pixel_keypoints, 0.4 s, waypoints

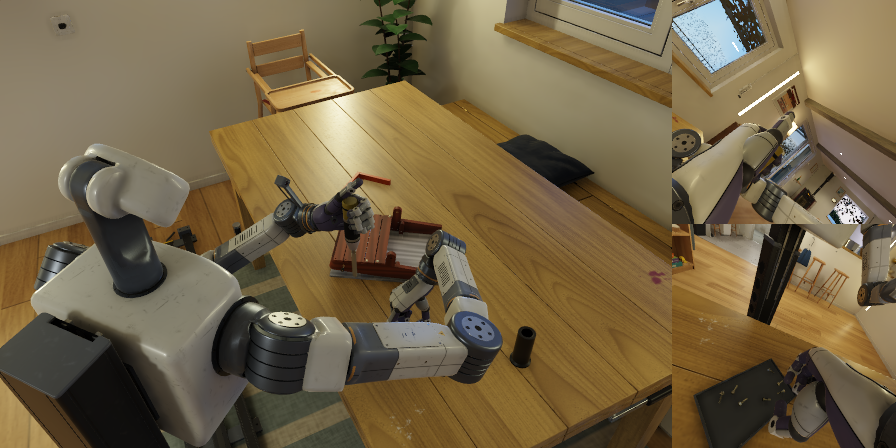R 179 257 1225, 12 88 46, -97 21 -16, 14, tips 17 25 106, 18 65 108, 6 44 74, -10 40 66, -21 39 60. L 38 -3 989, 27 38 -89, -87 49 -5, 0, tips 68 -94 80, 22 -49 87, 5 -44 82, -11 -42 79, -29 -46 75. Base. Camera 1037, -7 -77 -63

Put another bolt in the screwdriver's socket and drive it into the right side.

R571615516579672514568675516t500504500i500497500m500500500r500500500l500500500 L502464499514500499523492499t497498500i500501497m500500496r500499497l500500499 B500500500
